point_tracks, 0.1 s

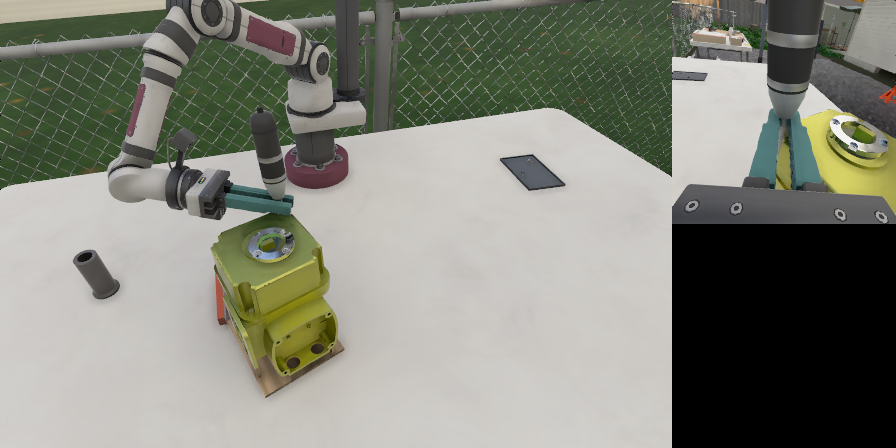R -79 -30 582, 99 16 -2, -11 60 -79, 10. Camera 561, -4 -76 -65
0: (207.3, 191.2, 0.584)
1: (285.7, 198.2, 0.594)
2: (281.5, 209.0, 0.570)

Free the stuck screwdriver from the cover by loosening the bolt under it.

0: (207.9, 190.3, 0.585)
1: (285.3, 199.4, 0.590)
2: (282.4, 206.8, 0.575)
